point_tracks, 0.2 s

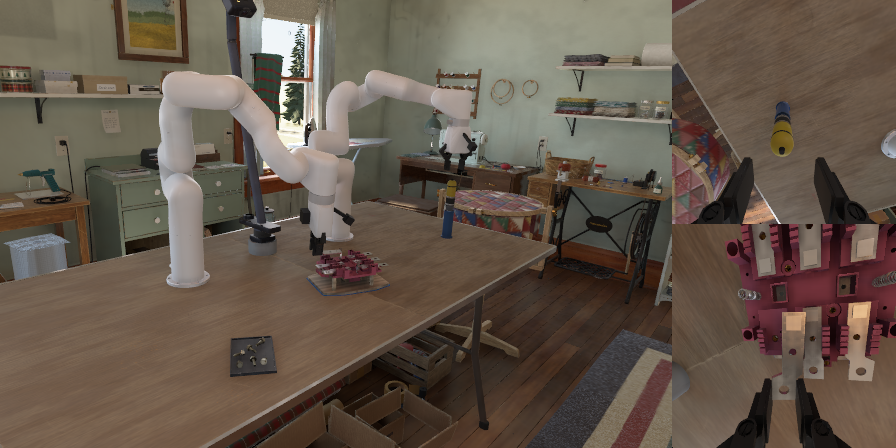R -58 63 1446, -11 89 45, 31 46 -83, 23. L 465 -233 1897, -4 96 28, -91 8 -40, 60. Camera 1345, 3 -96 -28
0: (319.4, 208.1, 1.392)
1: (313.5, 240.6, 1.464)
2: (317.5, 247.8, 1.428)
10: (456.9, 132.7, 1.864)
11: (445.2, 163.9, 1.881)
12: (461.9, 163.3, 1.913)

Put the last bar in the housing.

0: (316.5, 210.4, 1.414)
1: (311.4, 243.4, 1.480)
2: (314.7, 248.2, 1.457)
10: (456.9, 132.6, 1.864)
11: (445.2, 163.9, 1.881)
12: (461.9, 163.3, 1.913)
